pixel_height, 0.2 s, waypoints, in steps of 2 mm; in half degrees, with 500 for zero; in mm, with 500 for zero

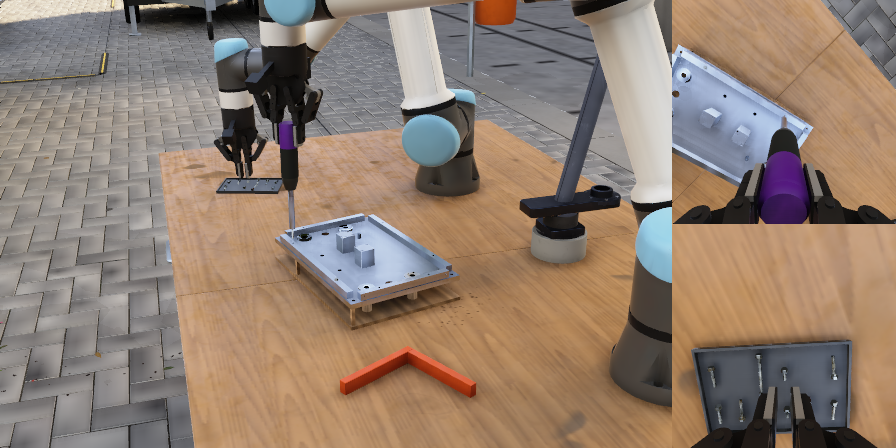R -239 580 1792, 3 100 0, -98 3 17, 11. L -94 366 1326, 0 100 0, -85 0 52, 31. Camera 1393, -1 38 93, 100 4 0

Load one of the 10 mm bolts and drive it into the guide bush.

R243170401499499499500 L288134510500500500469
